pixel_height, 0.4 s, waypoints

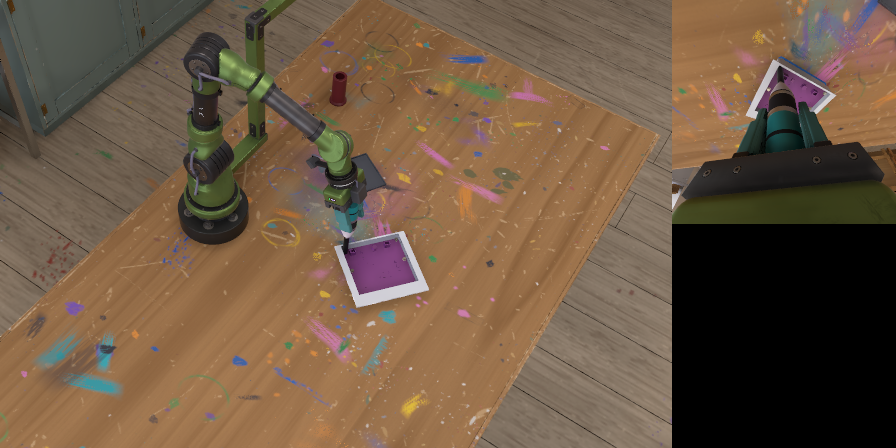R 125 1489 1092, 22 97 -13, 53 -1 85, 41. Camera 1657, 5 81 59, 100 -6 0

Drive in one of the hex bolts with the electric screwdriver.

R350219166499500501491
